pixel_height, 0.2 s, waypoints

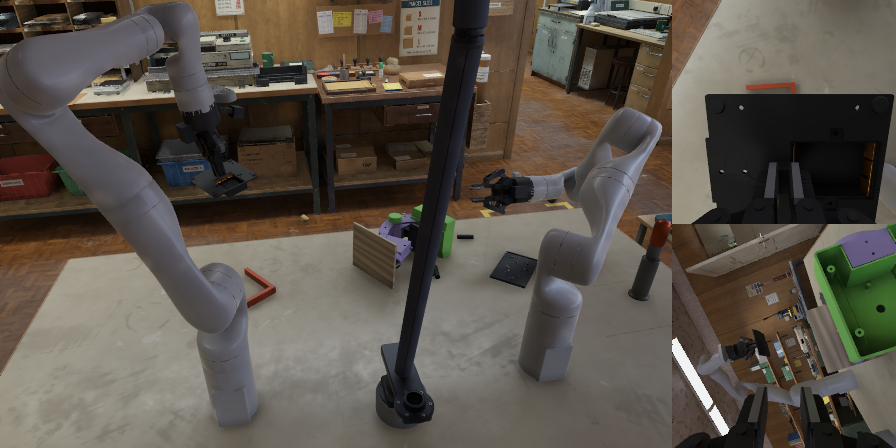R 385 625 1240, -98 -3 -18, 3 94 -35, 24. L -278 423 1010, 12 99 10, 65 0 -76, 7. Camera 813, -2 50 87, 100 3 0

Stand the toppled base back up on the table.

R464207123532501506500 L216165390500500499493
